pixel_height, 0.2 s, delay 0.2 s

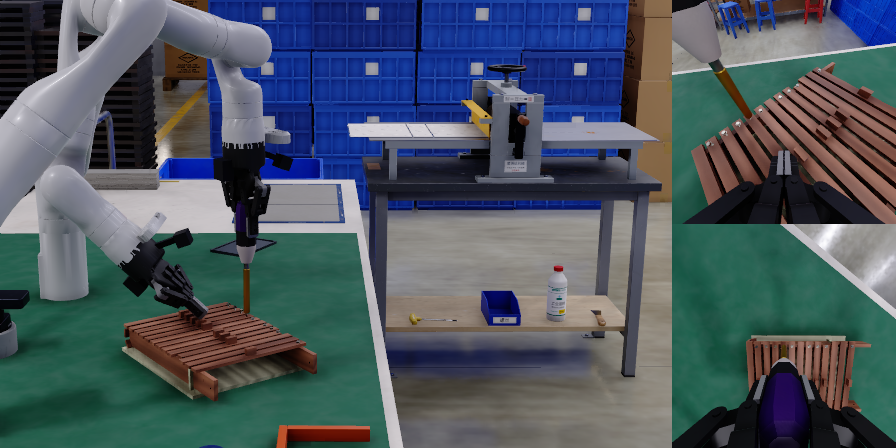R -159 442 1776, 1 100 1, 59 0 -81, 34. L -248 582 1724, 72 70 1, -7 8 -99, 0. Camera 669, 0 24 97, 100 0 0

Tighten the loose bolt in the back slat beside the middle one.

R245222224500500500490 L193307082501500501501
